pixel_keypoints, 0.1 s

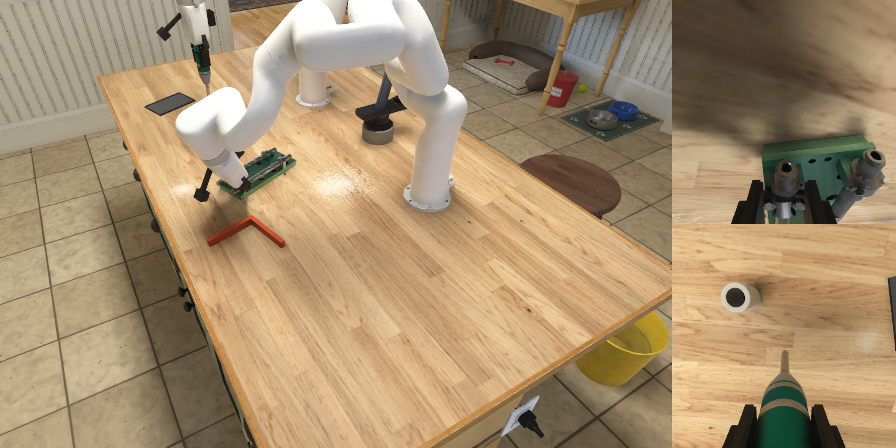R -395 -493 1368, 0 75 66, -57 -55 62, 37. L -256 -111 1216, 16 37 92, -79 -50 34, 28. Camera 771, 0 -76 -66

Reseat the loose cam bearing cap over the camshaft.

R357184499366249508364246491 L384401500399433496404437504
